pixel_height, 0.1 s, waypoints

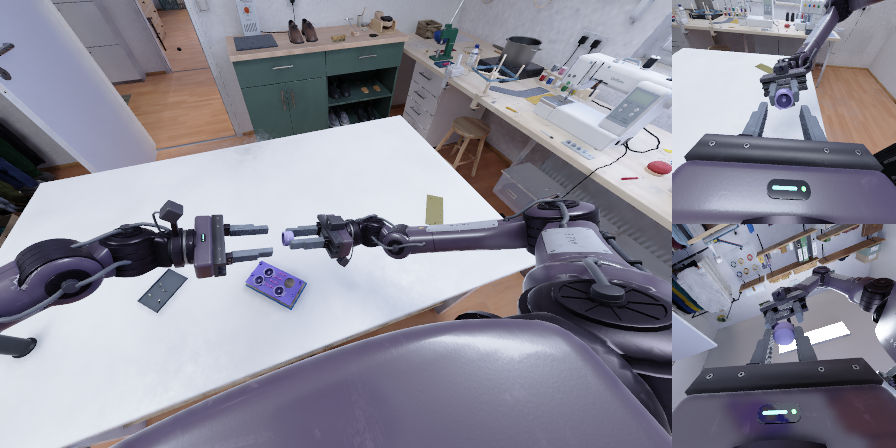R -93 412 264, -89 -33 -31, 40 -23 -89, 30. L -147 392 245, 88 34 31, 33 2 -94, 46. Base. Camera 664, 0 81 59, 100 0 0

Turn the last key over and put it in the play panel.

R292237253499500501496 L264240272 B500500500
